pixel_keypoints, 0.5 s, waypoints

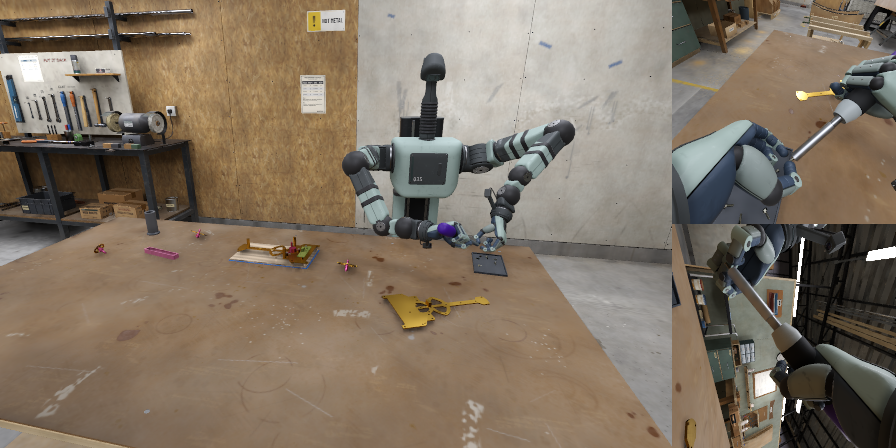R 366 69 1016, 42 68 -60, 67 -68 -29, 0, tips 29 54 86, 17 31 57, 5 30 57, -8 27 53. L 444 72 1138, -77 60 21, -32 -65 69, 2, tips 15 -28 90, 15 -50 92, 6 -36 62, -9 -34 55. Base. Camera 526, 0 -94 -34

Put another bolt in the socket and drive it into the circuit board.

R600487489623534488629526488t499501499i501507491m500508493r500510490 L674497498638527502644537496t500502500i500498499m500500501r500500500 B500500500
